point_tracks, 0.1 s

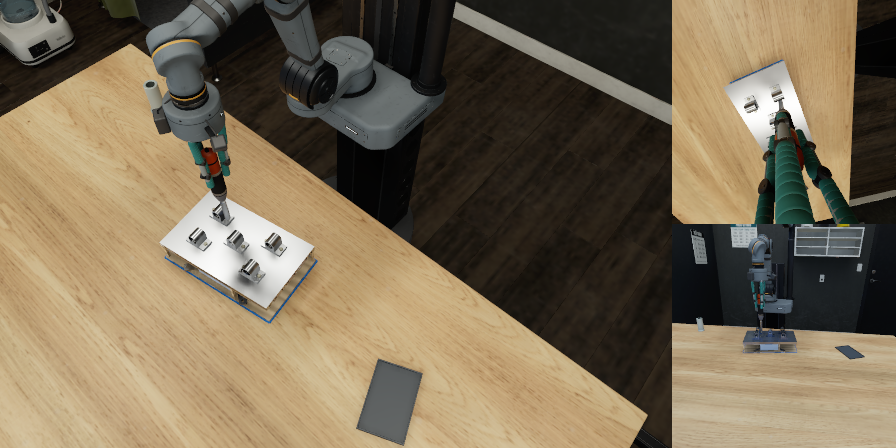R -249 -105 1087, 2 58 82, 21 -80 56, 33. Base. Camera 1080, 0 -56 -83
0: (199.6, 129.3, 0.989)
1: (208.3, 181.5, 1.072)
2: (217.1, 162.3, 1.102)
base: (0.000, 0.000, 0.000)

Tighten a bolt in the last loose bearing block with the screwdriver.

0: (200.0, 131.1, 0.992)
1: (211.5, 176.7, 1.085)
2: (214.8, 169.4, 1.096)
